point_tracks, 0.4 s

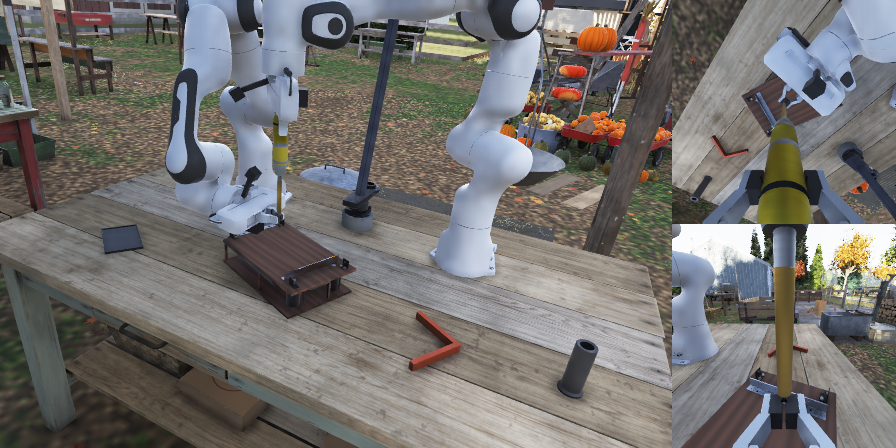R -140 -15 1080, 89 26 -38, -45 35 -82, 2. L -118 -208 985, -8 90 42, -25 -43 87, 33. Camera 648, 8 -90 -43
0: (234.1, 204.1, 1.126)
1: (277.9, 214.9, 1.089)
2: (272.5, 218.1, 1.071)
10: (282.0, 67.0, 0.934)
11: (278.3, 122.7, 1.008)
12: (281.9, 128.8, 0.962)

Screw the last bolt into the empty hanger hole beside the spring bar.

0: (233.0, 203.9, 1.126)
1: (276.5, 214.9, 1.089)
2: (271.7, 217.7, 1.072)
10: (282.1, 67.1, 0.935)
11: (279.5, 124.6, 0.994)
12: (280.8, 126.9, 0.977)
